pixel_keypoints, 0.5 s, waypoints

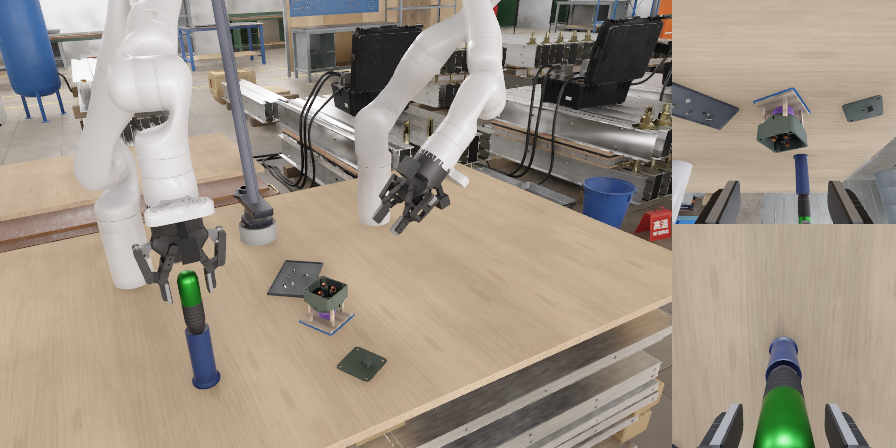R -233 96 779, 3 90 43, -89 22 -39, 57. L 108 -9 985, -60 80 2, 45 37 -81, 60. Camera 605, -3 -90 -43

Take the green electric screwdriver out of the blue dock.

R340489502364587492341597512 L589420500
